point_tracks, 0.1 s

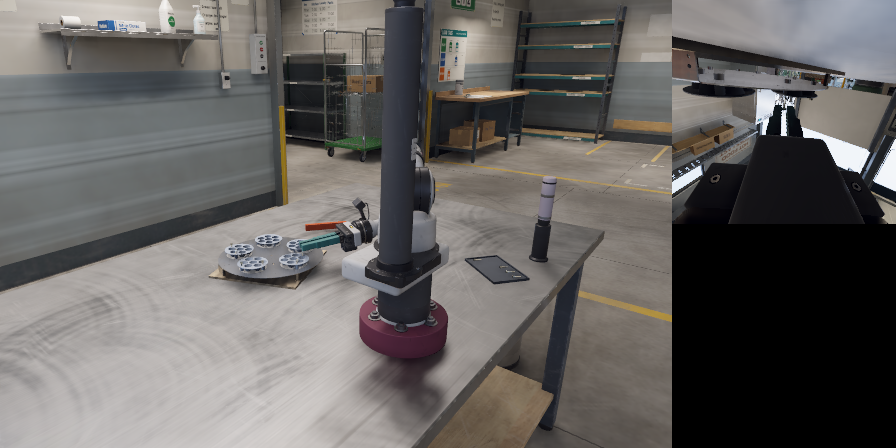R -77 54 1197, -93 22 -28, 35 33 -88, 6. Camera 510, -1 -94 -33
0: (348.3, 233.5, 1.231)
1: (302.8, 242.5, 1.208)
2: (305.8, 246.4, 1.185)

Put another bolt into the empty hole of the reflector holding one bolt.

0: (348.3, 234.2, 1.231)
1: (302.9, 243.3, 1.209)
2: (305.8, 247.1, 1.186)
